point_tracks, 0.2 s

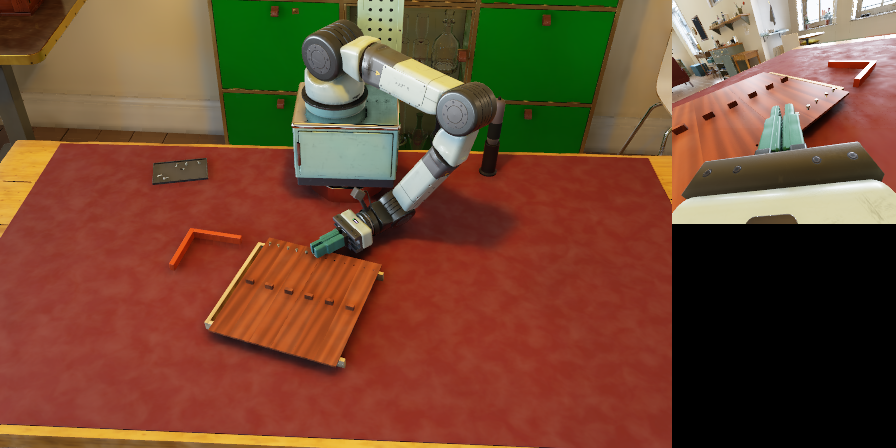R -42 58 1625, -84 43 -34, -54 -54 65, 6. Camera 1129, -1 -77 -64
0: (359.8, 225.5, 1.665)
1: (319.8, 251.2, 1.616)
2: (313.9, 244.8, 1.633)

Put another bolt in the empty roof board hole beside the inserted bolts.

0: (359.8, 225.8, 1.665)
1: (319.1, 250.7, 1.619)
2: (314.6, 245.8, 1.632)
